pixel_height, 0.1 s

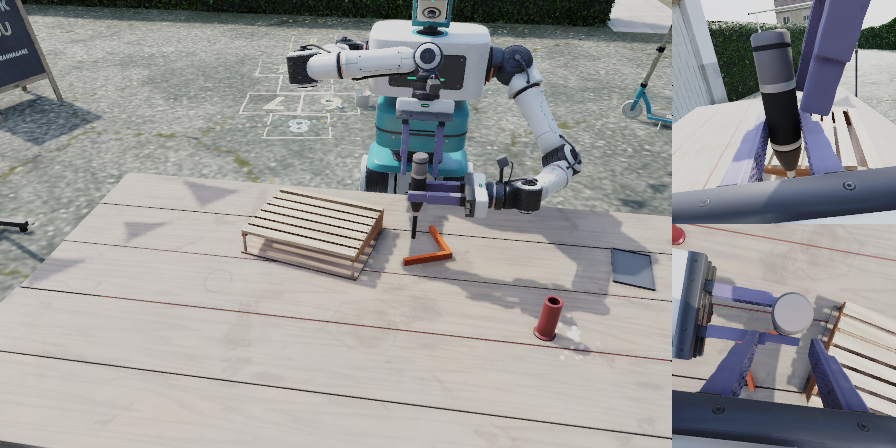R 198 618 1139, -5 94 -34, -99 0 14, 62. L 184 656 1108, -99 3 16, 16 0 99, 36. Base. Camera 875, 0 56 83, 100 0 0

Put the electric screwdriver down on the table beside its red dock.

R415161267500500500500 L415195221500497500484 B500500500
